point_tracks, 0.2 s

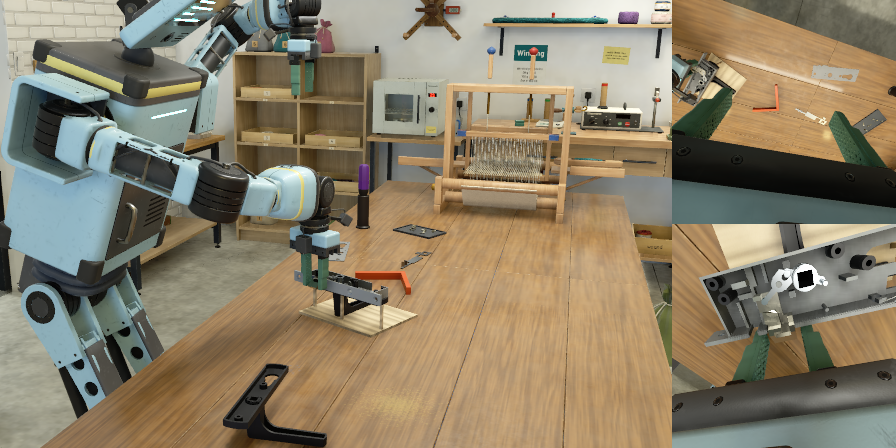R -47 130 1720, 0 97 25, 74 16 -65, 36. L -85 -343 1949, -1 97 25, 24 -24 94, 110. Base. Camera 637, 1 -97 -24
0: (313.5, 229.1, 1.690)
1: (304.9, 278.3, 1.738)
2: (323.1, 283.6, 1.701)
10: (301.7, 39.1, 1.919)
11: (308.6, 86.0, 2.010)
12: (294.3, 89.5, 1.888)
base: (0.000, 0.000, 0.000)

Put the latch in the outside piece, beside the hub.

0: (313.5, 229.1, 1.690)
1: (304.3, 278.1, 1.739)
2: (323.8, 283.8, 1.700)
10: (301.7, 39.1, 1.919)
11: (308.5, 85.9, 2.010)
12: (294.2, 89.5, 1.888)
